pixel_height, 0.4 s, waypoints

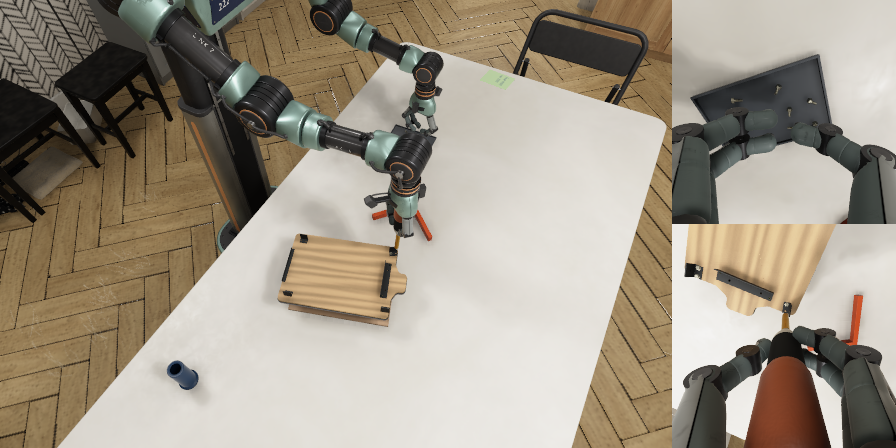R 102 856 566, 0 100 3, -24 -3 97, 18, tips 0 -18 145, 12 16 146, -12 18 145. L 215 1037 1046, -1 100 -3, 67 -2 -75, 11, tips 0 14 130, 12 -13 131, -12 -14 130. Base. Camera 1088, -4 83 56, 100 5 0

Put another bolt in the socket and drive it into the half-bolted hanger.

R399224232500500500485t500532483i500477490m500473486 L418128050504492499501t500499500i500500500m500500500 B500500500
